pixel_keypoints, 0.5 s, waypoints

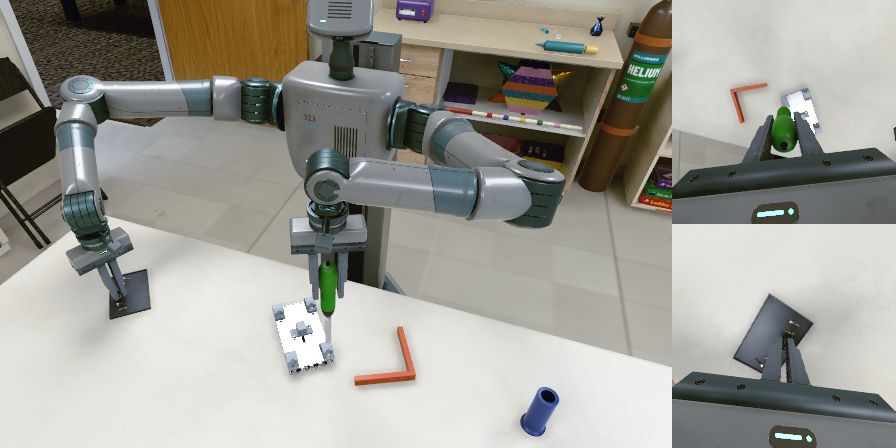R -548 172 1155, -1 78 62, -70 44 -56, 8. L -15 128 880, -1 78 63, -100 5 -8, 36. Base. Camera 889, 1 -78 -63

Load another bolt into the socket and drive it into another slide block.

R274539505291588504287595505 L491526499480598500503596499 B500500500
